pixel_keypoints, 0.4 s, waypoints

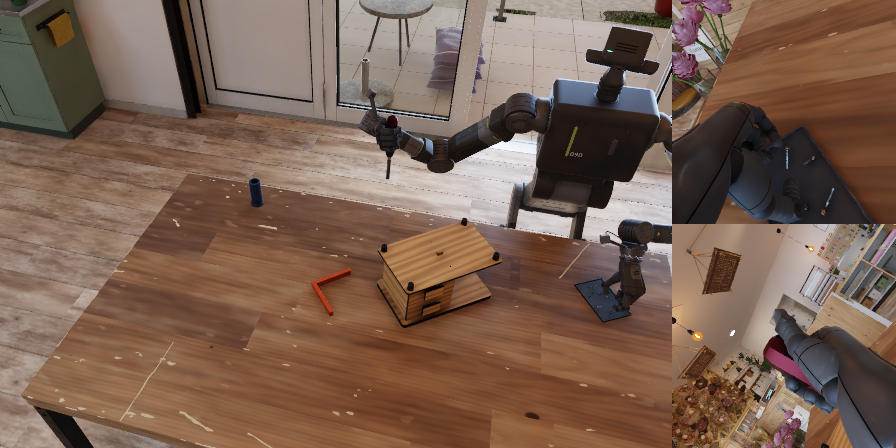R 206 -266 1573, 79 14 -60, -59 44 -67, 0, tips 64 97 78, 21 40 86, 5 32 74, -10 30 69, -29 42 75. L 808 232 1609, -26 72 64, -13 -68 72, 26, tips 16 -16 108, 17 -70 108, 6 -44 74, -10 -40 66, -22 -39 59. Base. Camera 2065, -1 -73 -69

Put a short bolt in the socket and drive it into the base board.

R536358500572360500568363500t500498502i500499496m499501494r500501495l500500498 L790577503763611499768622507t502487498i501508500m500500500r500500500l500500500 B500500500
